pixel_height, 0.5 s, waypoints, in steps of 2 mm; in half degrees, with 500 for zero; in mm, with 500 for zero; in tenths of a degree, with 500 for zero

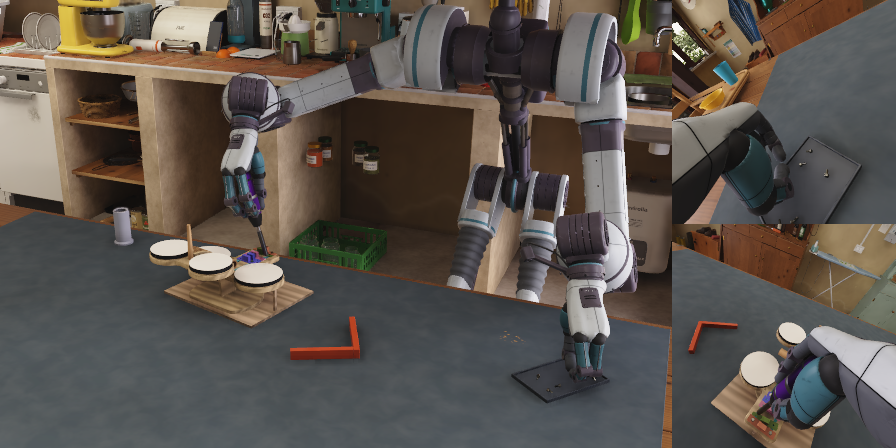R -178 596 1618, 22 98 -3, -44 7 -90, 24, tips 21 35 153, 34 77 154, 9 82 154. L 427 758 1198, -3 100 -3, -4 3 100, 0, tips 24 -45 133, 27 -72 135, 8 -54 93. Base. Camera 1547, 0 37 93, 100 0 0

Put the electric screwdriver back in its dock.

R253205475500500500485t502524493i498491497m500486494 L574374394t500500500i500501500m500499500 B500500500
